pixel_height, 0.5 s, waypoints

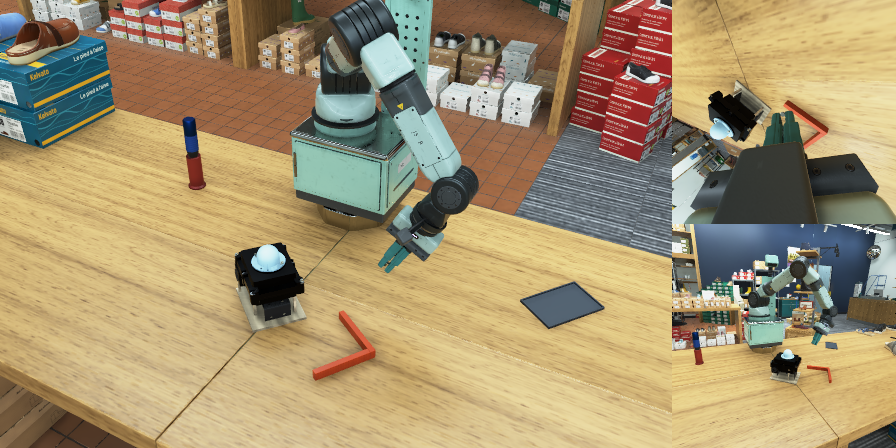R 102 835 1076, -50 86 14, 76 51 -40, 6. Camera 973, 0 57 82, 100 0 0

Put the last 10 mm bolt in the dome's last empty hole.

R288250175524509443494
